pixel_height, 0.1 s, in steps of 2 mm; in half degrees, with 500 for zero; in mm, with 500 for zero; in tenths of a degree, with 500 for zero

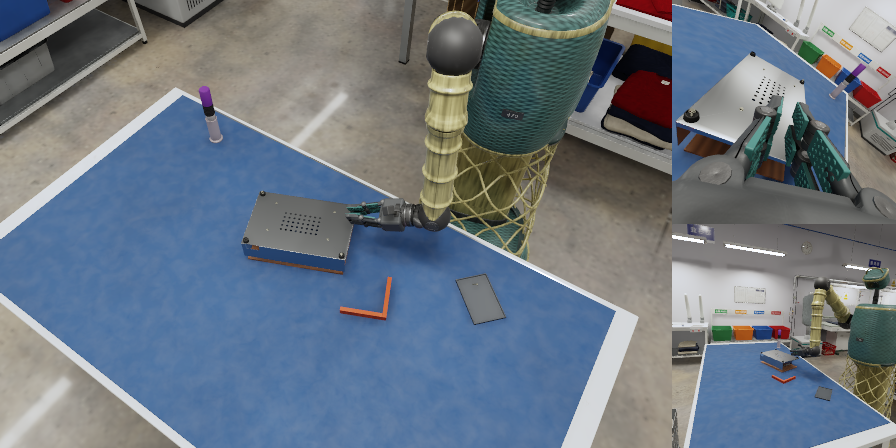R 44 1209 918, -92 31 25, 19 -22 96, 15. Base. Camera 2132, -1 81 59, 100 1 0

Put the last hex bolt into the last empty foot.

R357227460509472486500 B500500500
